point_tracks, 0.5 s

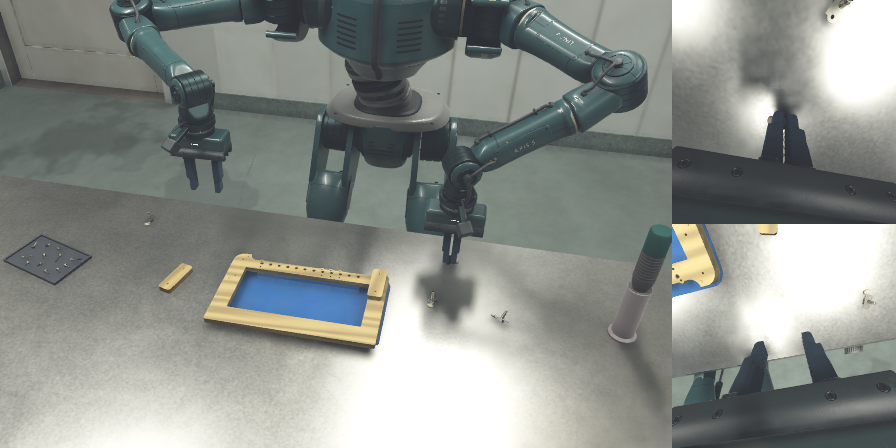R -264 -81 1281, 0 80 60, -98 -12 16, 42. L 227 64 1254, 1 79 61, -97 -13 18, 4. Base. Camera 832, 0 -80 -61
0: (197.6, 131.0, 1.208)
1: (219.8, 184.9, 1.276)
2: (191.1, 181.5, 1.286)
10: (455.6, 206.3, 1.181)
11: (442.9, 254.2, 1.256)
12: (455.1, 255.8, 1.252)
base: (0.000, 0.000, 0.000)

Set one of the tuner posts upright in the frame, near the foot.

0: (197.8, 130.6, 1.208)
1: (219.6, 184.0, 1.275)
2: (194.7, 182.0, 1.284)
10: (456.2, 200.8, 1.173)
11: (443.4, 249.2, 1.248)
12: (455.6, 250.9, 1.244)
